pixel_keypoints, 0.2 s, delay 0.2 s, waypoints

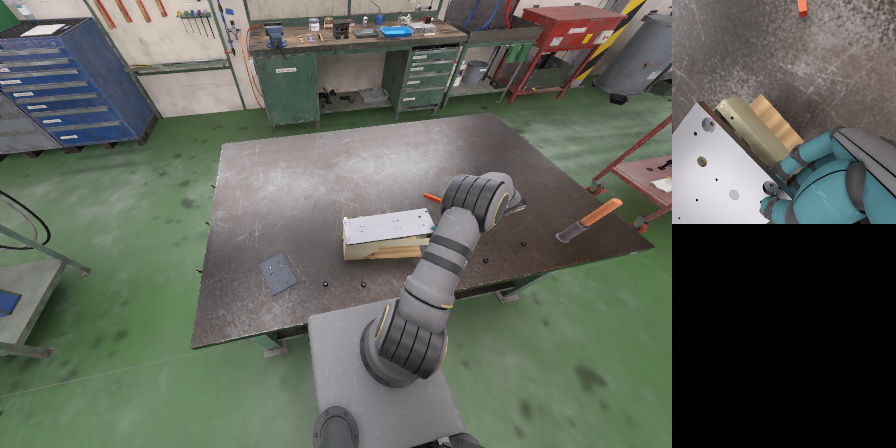R 330 19 754, -94 21 28, 35 47 81, 6, tips 14 34 103, 21 53 106, 3 51 106. Base. Camera 1551, 0 -59 -81

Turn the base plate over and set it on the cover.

R636491483595502492596510503t499492501i500503499m500505499 B500500500
